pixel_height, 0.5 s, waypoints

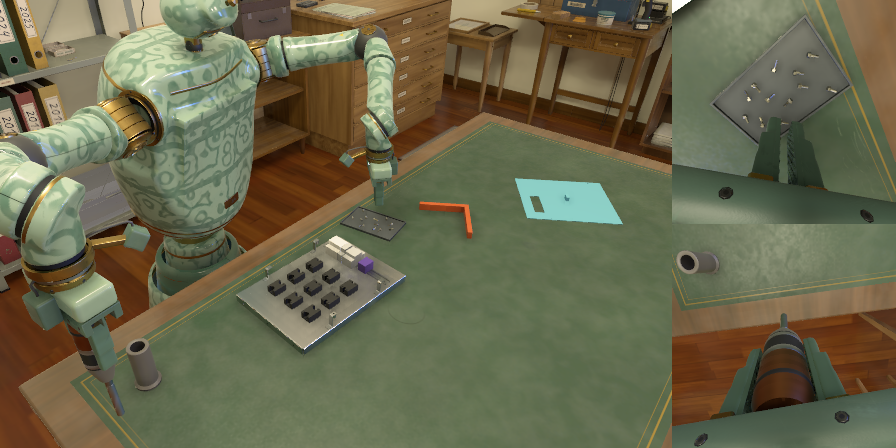R -301 487 438, 0 100 0, 80 0 -60, 38. L 105 700 1131, 3 100 4, -8 -4 100, 9. Base. Camera 775, 0 57 82, 100 1 0

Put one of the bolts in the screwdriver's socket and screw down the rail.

R094347289500500500490 L378206048497565505501
